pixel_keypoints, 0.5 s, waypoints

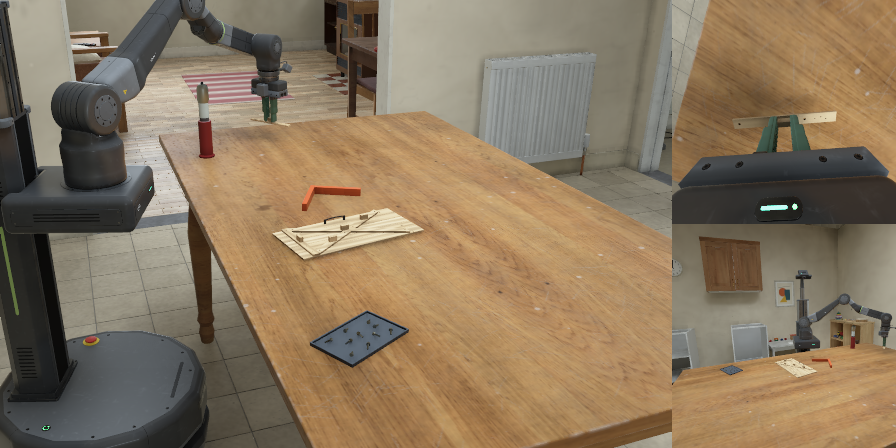R -211 -342 2302, 0 92 40, 84 22 -50, 17. Base. Camera 1420, 0 -92 -39

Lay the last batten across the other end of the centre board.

R432284499430339498437340500 B530421500
